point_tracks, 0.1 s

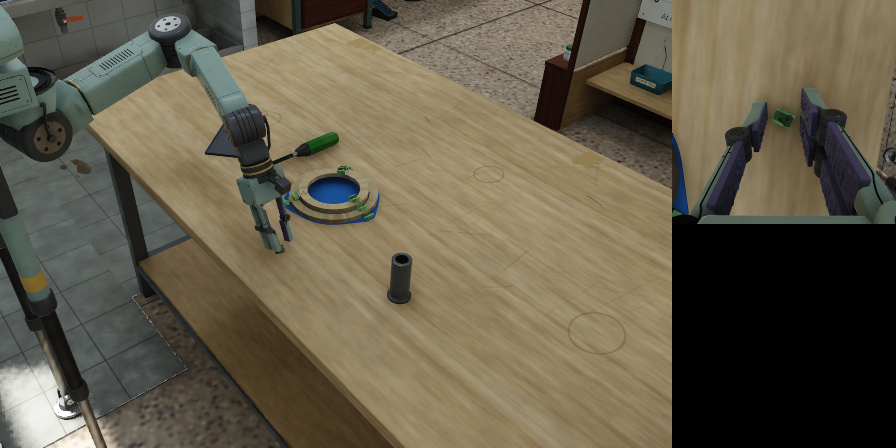R -119 28 1390, 24 89 39, -71 44 -55, 30. Base. Camera 927, 0 -78 -62
0: (261.6, 183.8, 1.343)
1: (287.1, 230.9, 1.404)
2: (268.8, 241.7, 1.376)
base: (0.000, 0.000, 0.000)

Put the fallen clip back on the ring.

0: (268.0, 185.2, 1.336)
1: (288.0, 232.8, 1.404)
2: (267.2, 241.4, 1.381)
